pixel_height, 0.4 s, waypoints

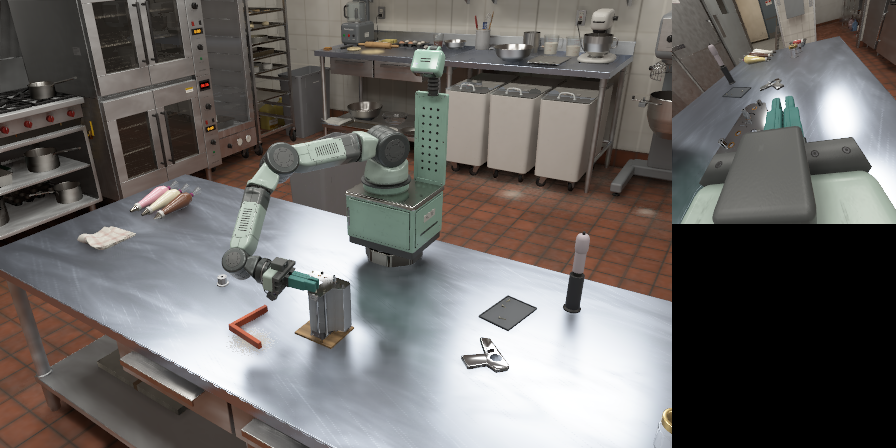R -90 770 1265, 91 8 -40, -41 5 -91, 6. Camera 947, -2 43 90, 100 4 0

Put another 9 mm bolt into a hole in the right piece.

R312284175501500500494
